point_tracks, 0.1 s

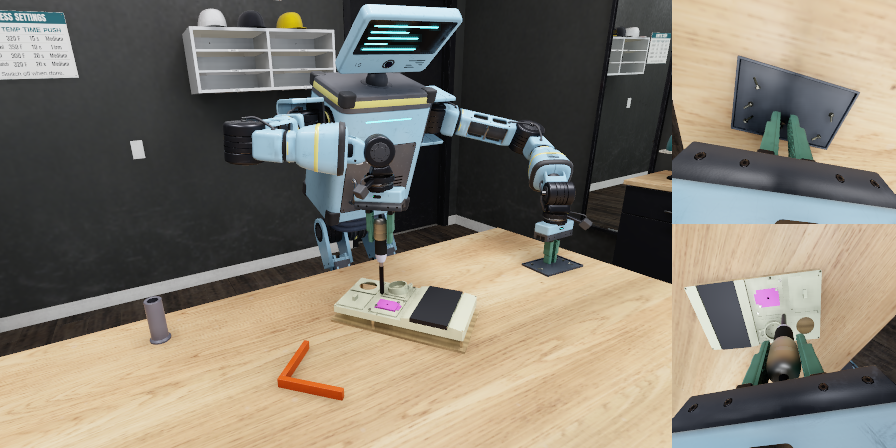R 108 32 957, 6 95 31, -93 -6 36, 34. L 663 108 1229, 5 95 31, -90 17 -40, 12. Base. Camera 1294, -5 -95 -31
0: (378.5, 187.6, 0.919)
1: (390.8, 237.0, 0.947)
2: (368.9, 235.3, 0.967)
10: (553.7, 220.9, 1.192)
11: (545.4, 258.9, 1.223)
12: (552.5, 256.7, 1.236)
base: (0.000, 0.000, 0.000)

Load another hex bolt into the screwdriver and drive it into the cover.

0: (378.5, 187.5, 0.919)
1: (383.7, 236.4, 0.953)
2: (375.7, 235.8, 0.960)
10: (550.8, 217.8, 1.199)
11: (542.7, 255.7, 1.230)
12: (549.7, 253.6, 1.243)
